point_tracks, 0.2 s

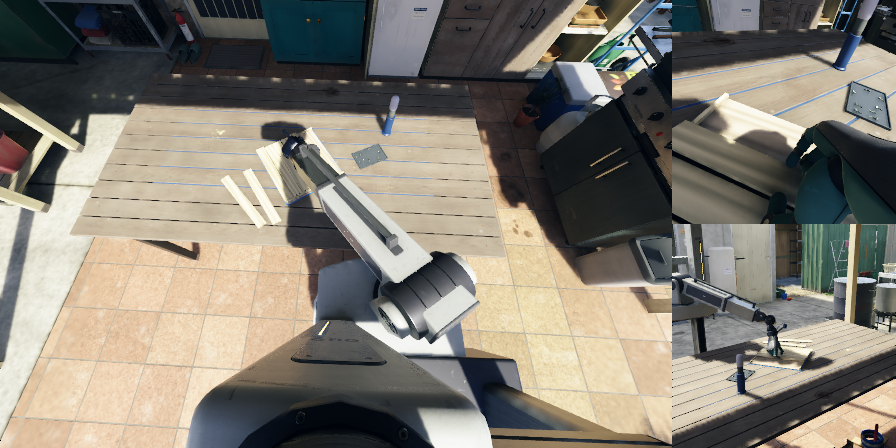R -138 -314 1047, -35 10 93, 85 -38 36, 13, tips 17 25 105, 18 72 105, 7 33 70, -8 28 64, -17 31 56. Base. Camera 884, 0 -36 -93
0: (312.0, 145.0, 0.935)
1: (302.3, 156.8, 1.041)
2: (308.6, 154.9, 1.052)
3: (0.017, 0.025, 0.105)
4: (0.018, 0.072, 0.105)
5: (0.007, 0.033, 0.070)
6: (-0.008, 0.028, 0.064)
7: (-0.017, 0.031, 0.056)
base: (0.000, 0.000, 0.000)

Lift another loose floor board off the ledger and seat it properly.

0: (312.1, 145.6, 0.937)
1: (303.7, 156.9, 1.045)
2: (307.5, 155.7, 1.053)
3: (0.017, 0.033, 0.102)
4: (0.018, 0.064, 0.102)
7: (-0.017, 0.031, 0.057)
